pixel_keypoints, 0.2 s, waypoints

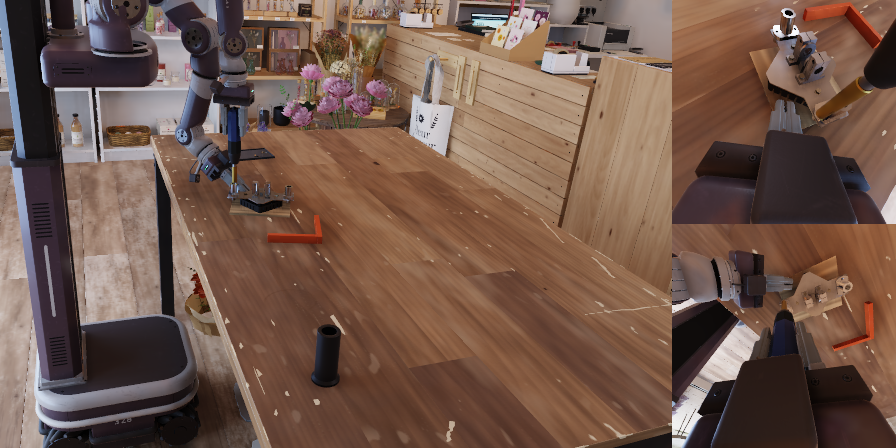R -264 -245 1646, -5 90 44, 99 12 -11, 35. L -257 -93 1756, 69 72 -8, -45 33 -83, 2. Base. Camera 1426, 7 -91 -40

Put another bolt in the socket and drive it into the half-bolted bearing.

R398294501390360501406362501 L378404500404451498410447502 B500500500
